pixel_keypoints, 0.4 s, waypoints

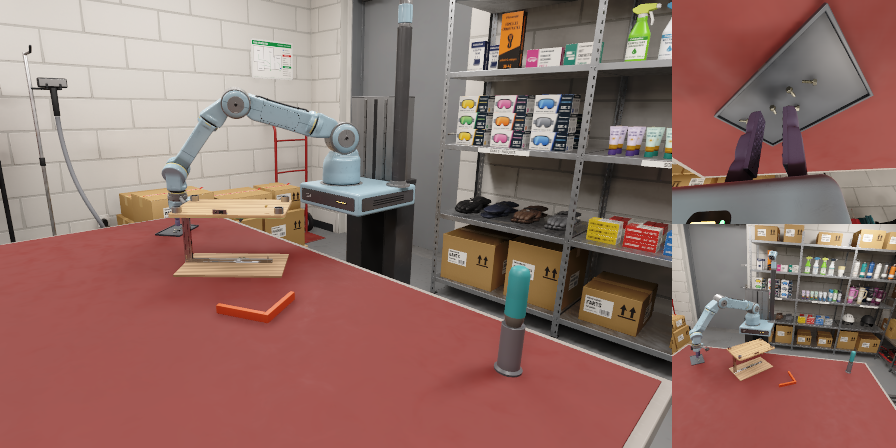R -585 -6 1623, -6 95 30, -64 19 -74, 20. Base. Camera 450, 1 -97 -26

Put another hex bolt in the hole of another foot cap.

R343450502347496500340498505 B500500500
